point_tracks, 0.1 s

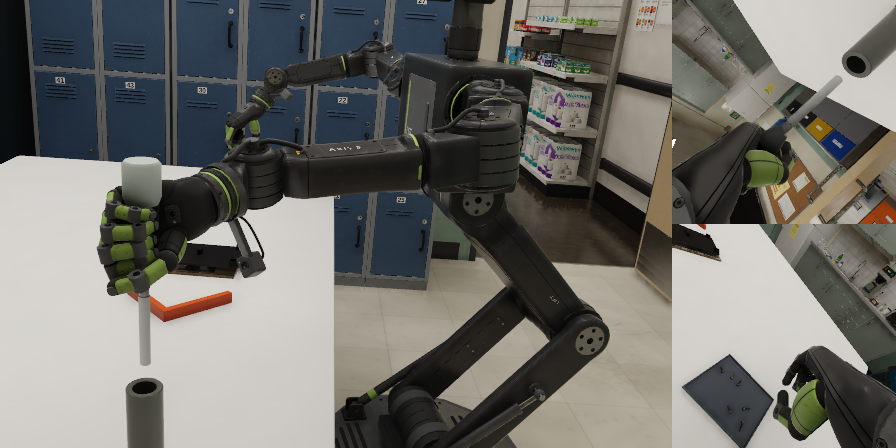R -259 -196 1811, -7 95 31, -84 11 -53, 1, tips 18 36 106, 18 59 108, 7 44 75, -10 40 66, -21 39 60. L -191 45 594, 3 38 -93, 99 -13 -2, 0, tips 35 -66 101, 20 -37 69, 6 -36 69, -9 -31 67, -21 -30 66. Base. Camera 507, 7 -95 -31
0: (241.9, 108.3, 1.774)
1: (244.3, 151.7, 1.817)
2: (237.4, 152.2, 1.805)
3: (0.018, 0.036, 0.106)
4: (0.018, 0.059, 0.108)
5: (0.007, 0.044, 0.075)
6: (-0.010, 0.040, 0.066)
7: (-0.021, 0.039, 0.060)
10: (153.7, 222.7, 0.705)
11: (134.7, 271.6, 0.593)
12: (112.9, 274.4, 0.594)
13: (0.035, -0.066, 0.101)
14: (0.020, -0.037, 0.069)
15: (0.006, -0.036, 0.069)
16: (-0.009, -0.031, 0.067)
17: (-0.021, -0.030, 0.066)
base: (0.000, 0.000, 0.000)

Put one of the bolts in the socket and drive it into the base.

0: (242.1, 112.6, 1.781)
1: (245.1, 156.0, 1.822)
2: (238.6, 156.6, 1.809)
3: (0.017, 0.035, 0.106)
4: (0.018, 0.058, 0.108)
5: (0.006, 0.044, 0.075)
10: (158.1, 202.9, 0.713)
11: (137.8, 248.5, 0.602)
12: (116.4, 251.1, 0.603)
13: (0.032, -0.072, 0.097)
14: (0.021, -0.046, 0.055)
15: (0.005, -0.043, 0.055)
16: (-0.009, -0.042, 0.046)
17: (-0.023, -0.040, 0.044)
